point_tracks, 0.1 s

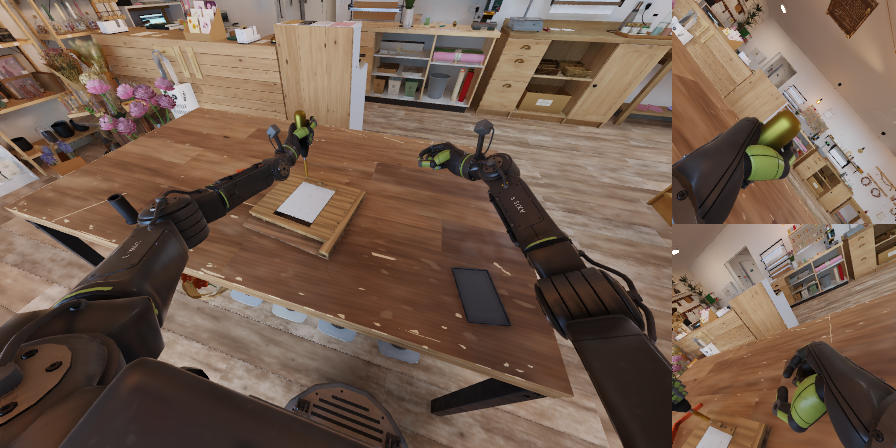R 242 -196 674, -82 0 57, 43 -66 62, 5, tips 17 33 106, 18 62 108, 7 44 74, -10 40 66, -21 39 60. L -54 -317 733, 87 -41 28, 49 72 -49, 0, tips 36 -63 103, 20 -35 71, 5 -33 71, -9 -30 66, -21 -28 66. Base. Head 17 47. Camera 545, 0 -68 -73
0: (462.4, 149.5, 0.605)
1: (415.4, 159.2, 0.666)
2: (417.2, 155.1, 0.682)
3: (0.017, 0.033, 0.106)
4: (0.018, 0.062, 0.108)
5: (0.007, 0.044, 0.074)
6: (-0.010, 0.040, 0.066)
7: (-0.021, 0.039, 0.060)
10: (283.7, 136.3, 0.699)
11: (319.8, 126.6, 0.728)
12: (317.0, 123.5, 0.738)
13: (0.036, -0.063, 0.103)
14: (0.020, -0.035, 0.071)
15: (0.005, -0.033, 0.071)
16: (-0.009, -0.030, 0.066)
17: (-0.021, -0.028, 0.066)
base: (0.000, 0.000, 0.000)
head: (0.294, 0.816)

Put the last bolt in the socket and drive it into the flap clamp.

0: (462.5, 149.6, 0.605)
1: (415.5, 159.2, 0.666)
2: (417.2, 155.1, 0.682)
3: (0.018, 0.033, 0.105)
4: (0.017, 0.062, 0.108)
5: (0.006, 0.044, 0.075)
6: (-0.010, 0.040, 0.065)
7: (-0.022, 0.039, 0.059)
10: (283.8, 136.7, 0.700)
11: (319.9, 127.4, 0.729)
12: (317.0, 124.2, 0.739)
13: (0.035, -0.066, 0.101)
14: (0.021, -0.044, 0.057)
15: (0.005, -0.045, 0.056)
16: (-0.011, -0.044, 0.054)
17: (-0.021, -0.039, 0.045)
head: (0.292, 0.816)
